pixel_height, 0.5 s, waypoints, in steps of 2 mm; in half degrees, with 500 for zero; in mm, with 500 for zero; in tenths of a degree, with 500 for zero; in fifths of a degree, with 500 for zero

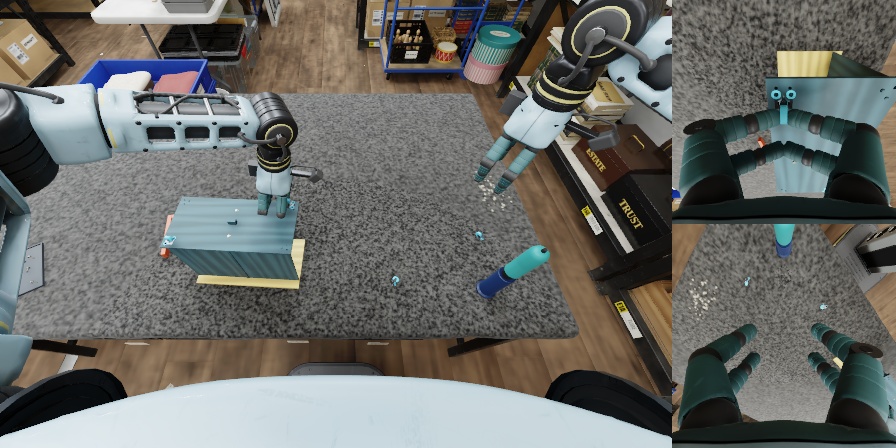R 290 350 329, 0 100 0, -71 0 -71, 56, tips 18 -36 131, 19 36 131, -19 36 131, -19 -36 131. L -133 493 359, -15 99 0, -7 -1 -100, 3, tips 18 9 109, 19 -10 109, -19 -6 108, -19 6 108. Base. Head 0 58. Camera 1449, 0 85 53, 100 0 0

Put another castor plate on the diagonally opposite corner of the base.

R500169549500500500501t500500500i500500500m500500500r500500500 L277205474501500501497t500496498i500506497m500503498r500497498 B500500500
